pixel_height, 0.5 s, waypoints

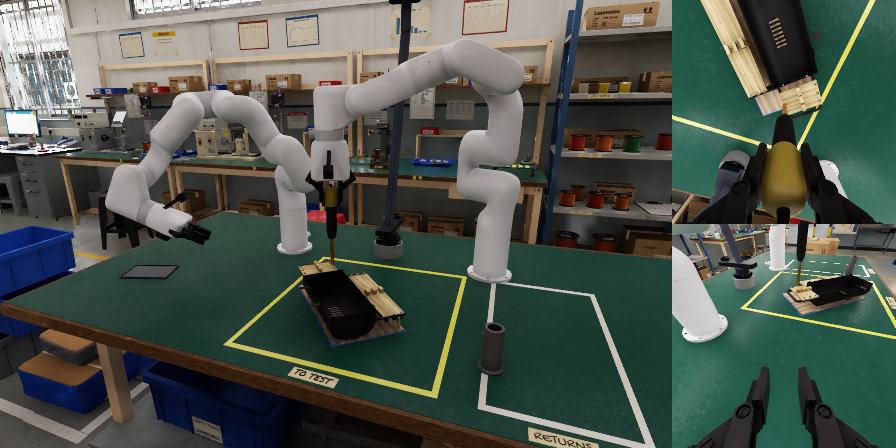R -415 395 1157, 90 42 -7, -8 0 -100, 30. L -18 263 1074, 0 100 -1, -100 1 4, 34. Camera 530, -1 30 95, 100 2 0

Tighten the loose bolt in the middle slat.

R199234135500500500500 L330198260500500500466
